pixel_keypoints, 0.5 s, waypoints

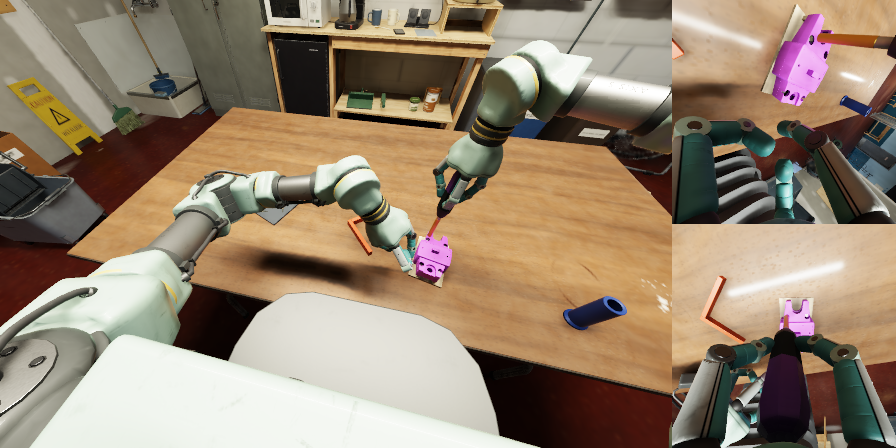R 258 -59 511, -3 62 78, 55 67 -50, 25, tips 0 -20 146, 19 11 147, -18 9 146. L 170 70 523, 59 60 54, 70 -71 2, 10, tips 0 -1 147, 16 -10 108, -17 -10 108. Base. Camera 562, 0 -63 -78

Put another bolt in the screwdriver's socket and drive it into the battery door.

R639391498607453491617465505t499506497i489494495m508496496 L547497500t500500500i500500500m500500500 B500500500
